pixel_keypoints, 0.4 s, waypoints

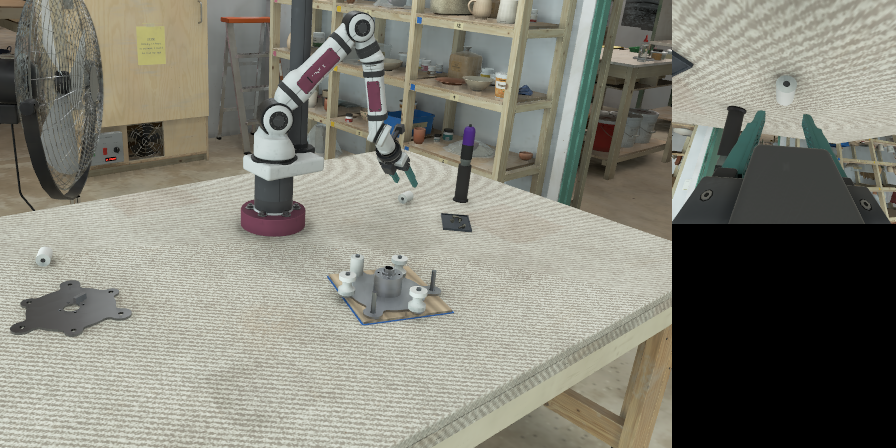R 204 -127 1928, 37 47 80, -81 -26 52, 50. Camera 1419, 6 -93 -37

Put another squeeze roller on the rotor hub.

R556427515578461515558453514
